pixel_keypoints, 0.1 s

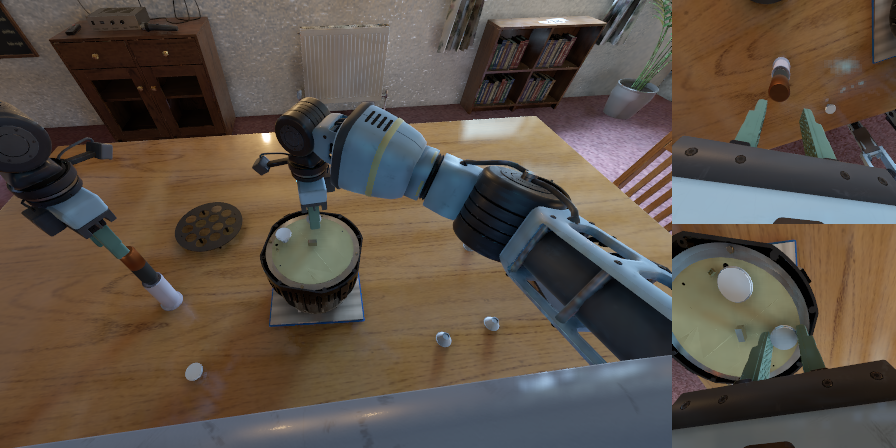R -47 -15 606, 1 66 75, -18 -74 65, 31. L -384 35 485, 0 66 75, 87 37 -32, 42. Base. Camera 629, 0 -66 -75

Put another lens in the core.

R472422499479506491474472507 L222451501286540500263519501 B500500500
